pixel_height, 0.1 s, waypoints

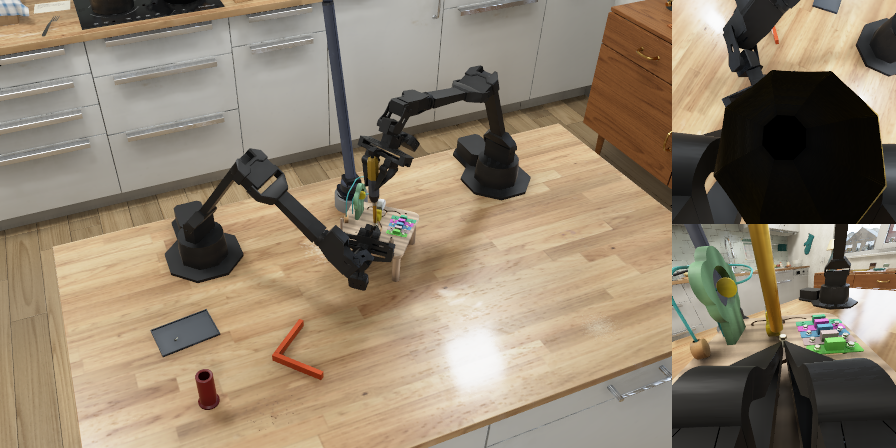R 87 1195 1458, 33 21 92, 94 2 -34, 2. L 78 1047 1461, -32 88 -34, -71 1 71, 28. Camera 1310, -1 63 78, 100 1 0

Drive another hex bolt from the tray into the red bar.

R374230115500500500498 L373185259499500501495
